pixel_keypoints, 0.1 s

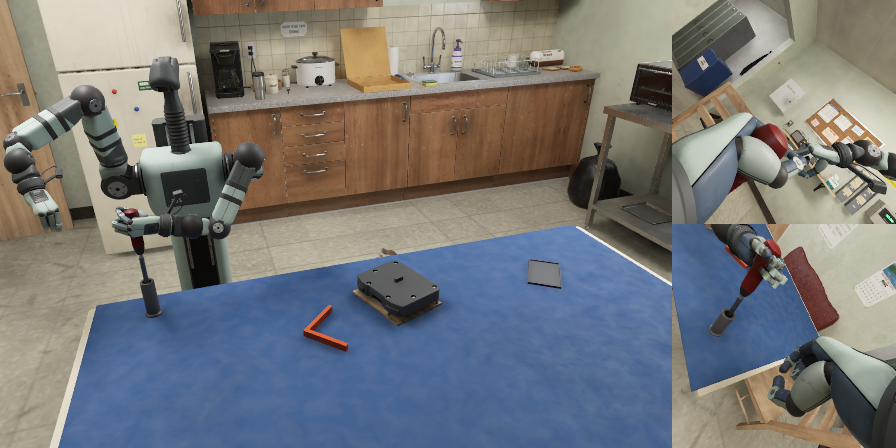R -749 19 1319, 3 90 44, 71 29 -64, 0, tips 14 30 90, 16 49 92, 5 37 62, -8 34 55. L -588 -27 1309, -93 -35 11, 25 -39 89, 0, tips 19 -22 102, 17 -28 99, 5 -39 70, -9 -34 65. Base. Camera 1615, -3 -90 -44

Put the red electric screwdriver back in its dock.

R208448500220507502224511498t500500500i500500500m500500499r500500500 L320509502283482505277488499t498479494i505521482m501503491r500501490 B500500500
